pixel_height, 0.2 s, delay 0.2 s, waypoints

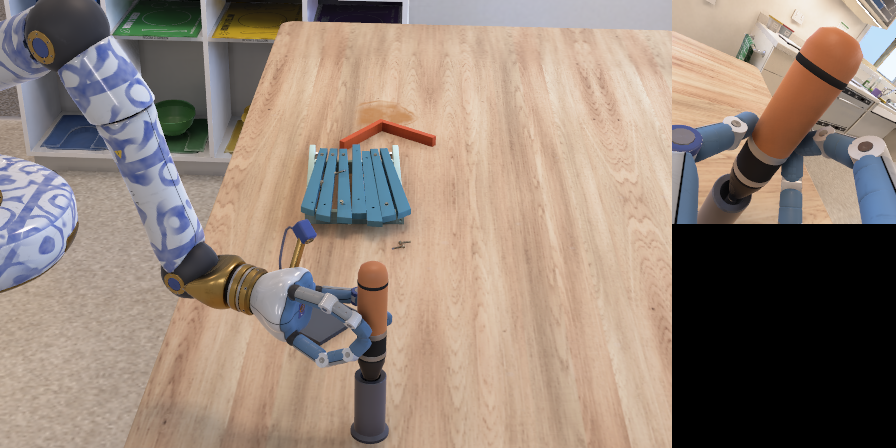R 38 743 1091, 88 6 -47, -47 -1 -88, 25, tips 0 -31 147, 7 13 140, -8 13 141. Base. Camera 903, 0 48 88, 100 0 0

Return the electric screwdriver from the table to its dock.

R367331158500500500485t500526489i492487492m510486491 B500500500
